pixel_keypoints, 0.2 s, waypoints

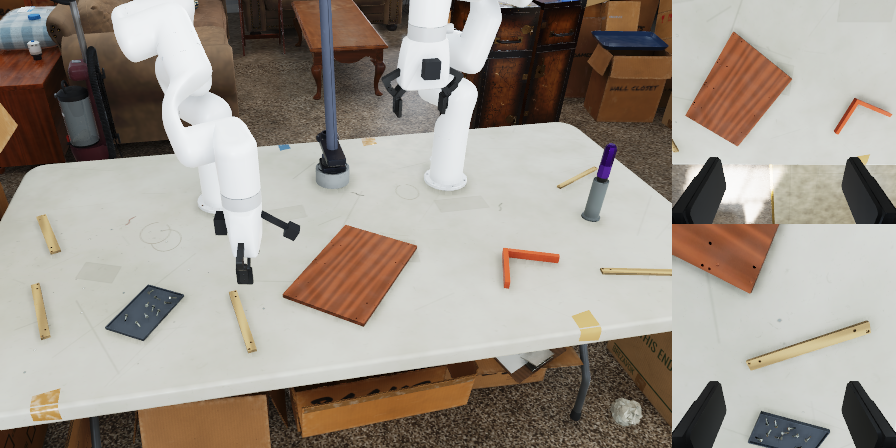R -179 80 1179, 0 82 57, -1 57 -82, 89. L 179 -245 1226, 0 83 56, 98 -10 15, 89. Camera 861, 0 -83 -56

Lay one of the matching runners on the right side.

R405505502419554500401603502 L587243500607324500558329500
